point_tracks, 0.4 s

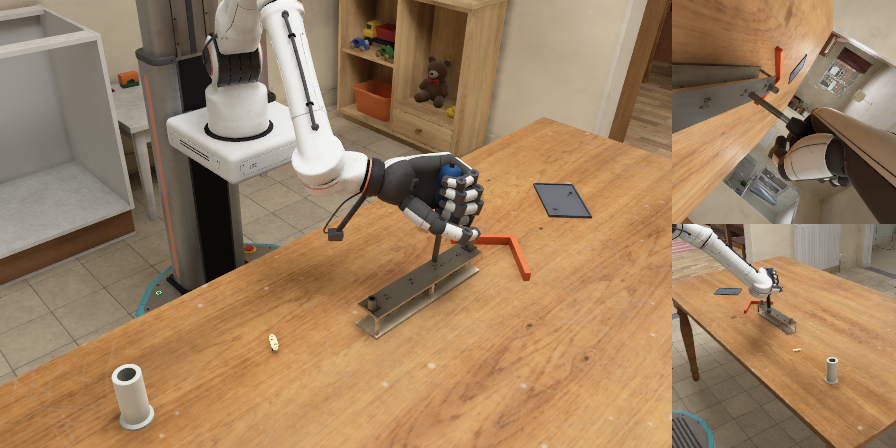R 247 11 990, 76 49 -42, 59 -28 76, 0, tips 49 92 145, 29 60 90, 8 56 92, -14 51 85, -31 49 80. Base. Camera 717, 1 -84 -55
0: (424.4, 195.1, 1.040)
1: (482.1, 231.2, 0.982)
2: (486.9, 227.8, 0.997)
3: (0.049, 0.092, 0.145)
4: (0.029, 0.060, 0.090)
5: (0.008, 0.056, 0.092)
6: (-0.014, 0.051, 0.085)
7: (-0.031, 0.049, 0.080)
base: (0.000, 0.000, 0.000)

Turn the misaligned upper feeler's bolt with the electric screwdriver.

0: (426.2, 192.3, 1.044)
1: (473.3, 234.6, 0.973)
2: (480.6, 232.0, 0.986)
3: (0.049, 0.093, 0.145)
4: (0.030, 0.063, 0.086)
5: (0.007, 0.065, 0.086)
6: (-0.015, 0.061, 0.079)
7: (-0.031, 0.056, 0.073)
